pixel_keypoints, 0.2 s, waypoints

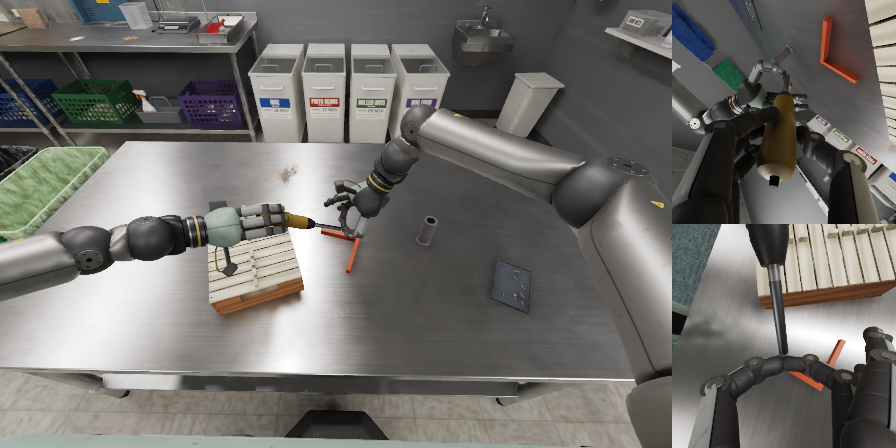R 18 15 683, -50 68 54, -29 -72 63, 0, tips 0 -9 129, 23 90 138, 0 5 131, -23 89 139. L -130 -8 583, 82 -14 55, -54 10 83, 30, tips 0 20 144, 23 -14 144, 0 -28 146, -23 -17 144. Base. Camera 689, 0 -66 -75

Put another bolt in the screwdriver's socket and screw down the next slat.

R531456498506512494503501501t500503498i500500500m500495497r500500500 L386506503441495492447493513t500473487i500503499m500528489r500511495 B500500500
